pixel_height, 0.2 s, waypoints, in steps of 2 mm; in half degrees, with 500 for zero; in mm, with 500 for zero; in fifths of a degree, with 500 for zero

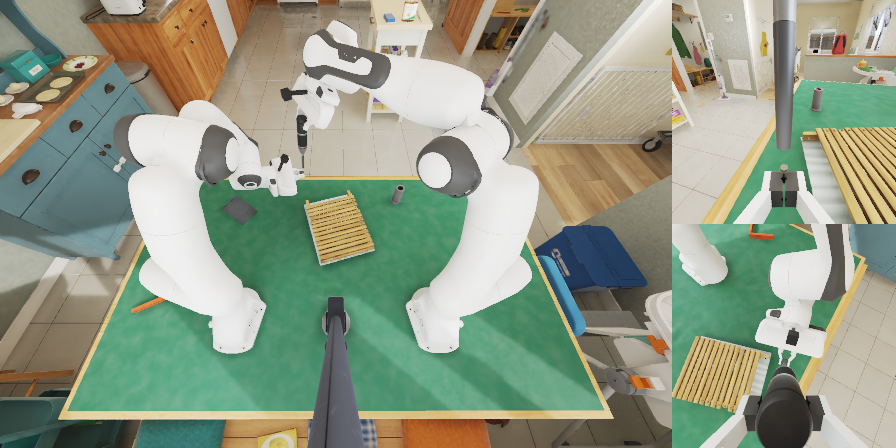R -115 492 691, -50 83 -25, -50 -3 87, 36. L -153 740 681, 96 14 26, 26 0 -96, 2. Head 0 60. Camera 1656, 0 87 50, 100 0 0

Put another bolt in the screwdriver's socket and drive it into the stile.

R301120583500500500490 L300173458500500500498 E500500
